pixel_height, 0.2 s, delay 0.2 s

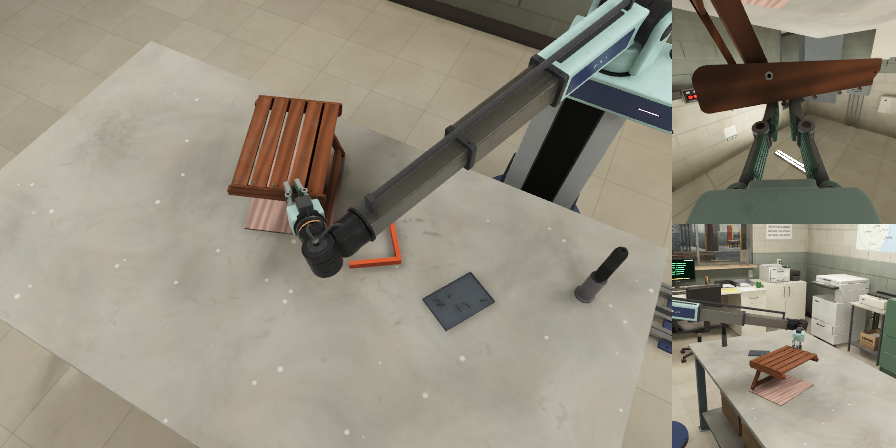R -95 969 743, -31 24 92, -95 0 -32, 12. Base. Camera 1177, 0 83 55, 100 0 0

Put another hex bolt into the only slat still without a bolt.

R292185214500500500500 B500500500
